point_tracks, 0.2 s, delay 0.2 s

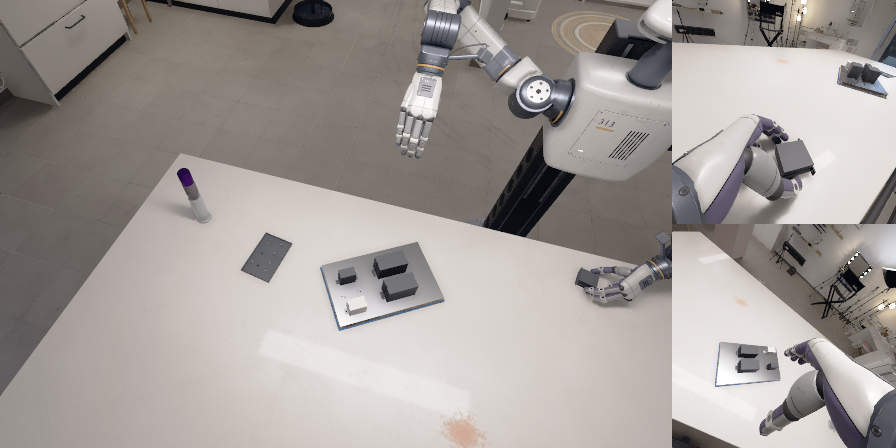R 198 -207 890, -2 56 83, -29 79 -54, 96, tips 15 -12 123, 21 106 124, 4 106 125, -13 107 122, -28 104 102. L 760 170 1118, -61 8 79, 54 -69 49, 61, tips 15 -9 124, 23 -85 126, 7 -86 125, -10 -40 66, -21 -39 60. Base. Camera 1784, 2 -56 -83
0: (430.7, 91.7, 0.790)
1: (423.2, 119.2, 0.921)
2: (415.0, 151.9, 0.858)
3: (0.015, -0.012, 0.123)
4: (0.021, 0.106, 0.124)
5: (0.004, 0.106, 0.125)
6: (-0.013, 0.107, 0.122)
7: (-0.028, 0.104, 0.102)
10: (642.8, 282.0, 1.024)
11: (594.7, 270.1, 1.138)
12: (589.1, 291.0, 1.099)
13: (0.015, -0.009, 0.124)
14: (0.023, -0.085, 0.126)
15: (0.007, -0.086, 0.125)
16: (-0.010, -0.040, 0.066)
17: (-0.021, -0.039, 0.060)
base: (0.000, 0.000, 0.000)

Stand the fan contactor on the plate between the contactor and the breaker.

0: (430.8, 91.7, 0.790)
1: (423.2, 119.2, 0.921)
2: (415.0, 152.0, 0.858)
10: (642.6, 282.0, 1.024)
11: (593.5, 274.4, 1.130)
12: (590.3, 286.3, 1.107)
13: (0.015, -0.024, 0.124)
14: (0.023, -0.069, 0.126)
15: (0.006, -0.070, 0.125)
